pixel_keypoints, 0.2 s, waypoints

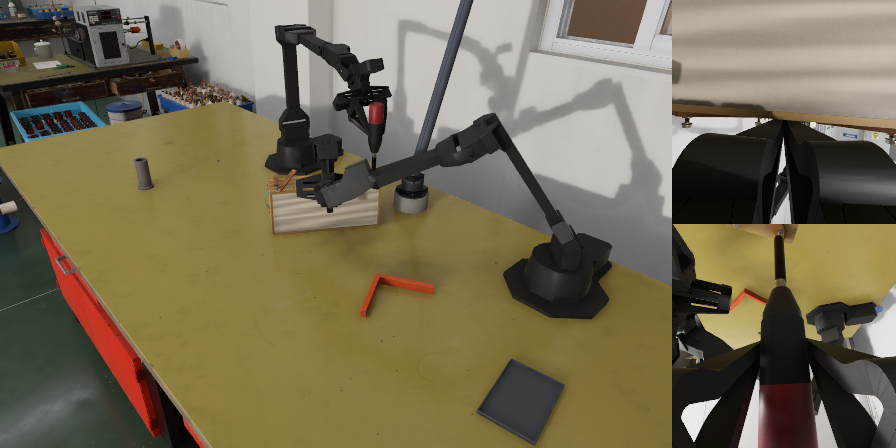R 98 -229 1177, 36 90 -23, 87 -24 42, 35. L -27 -105 1232, -8 -21 98, -100 5 -7, 0. Camera 664, 1 -86 -50

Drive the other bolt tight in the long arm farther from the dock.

R521298500531362502546357498 L492447500485438500493437500
